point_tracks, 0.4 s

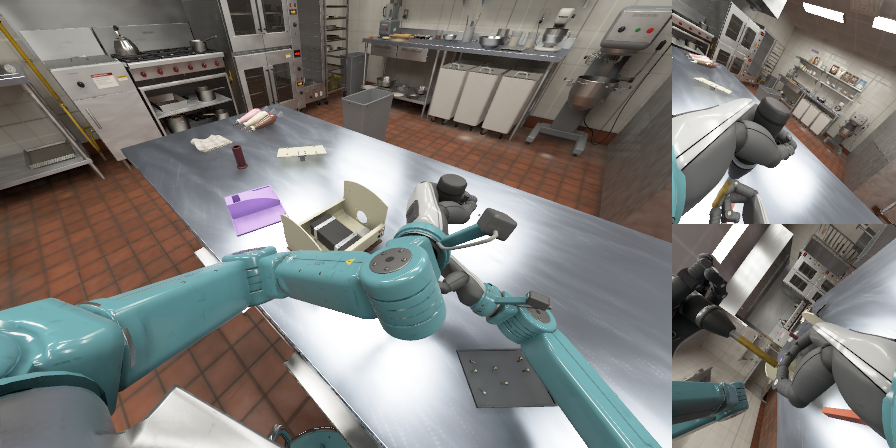R 151 88 441, -98 -4 -21, -12 -71 69, 0, tips 18 40 106, 19 53 107, 6 45 64. L 208 -33 354, 91 -6 42, 34 69 -64, 0, tips 15 -44 122, 21 -47 125, 5 -41 122. Base. Head 21 45. Camera 528, 0 -71 -70
0: (463.9, 267.3, 0.465)
1: (413.3, 271.9, 0.434)
2: (409.7, 263.3, 0.448)
3: (0.018, 0.040, 0.106)
4: (0.019, 0.053, 0.107)
5: (0.006, 0.045, 0.064)
10: (408.2, 204.4, 0.304)
11: (471.2, 206.5, 0.348)
12: (462.2, 198.5, 0.360)
13: (0.015, -0.044, 0.122)
14: (0.021, -0.047, 0.125)
15: (0.005, -0.041, 0.122)
base: (0.000, 0.000, 0.000)
head: (0.370, 0.779)

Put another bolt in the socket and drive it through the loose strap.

0: (463.9, 267.4, 0.465)
1: (413.3, 272.0, 0.434)
2: (409.7, 263.3, 0.447)
3: (0.018, 0.043, 0.104)
4: (0.020, 0.051, 0.106)
10: (407.2, 205.4, 0.303)
11: (470.3, 207.7, 0.347)
12: (461.3, 199.6, 0.360)
13: (0.029, -0.075, 0.104)
14: (0.017, -0.013, 0.101)
15: (0.005, -0.035, 0.117)
head: (0.368, 0.779)
